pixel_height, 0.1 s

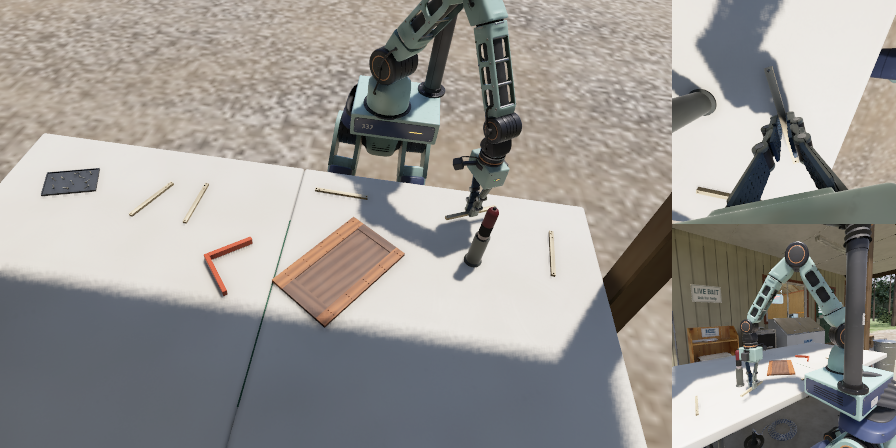R 435 980 944, 1 100 0, -31 0 95, 10. Base. Camera 1035, 4 75 66, 100 -5 0

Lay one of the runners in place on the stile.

R462208060500477500490
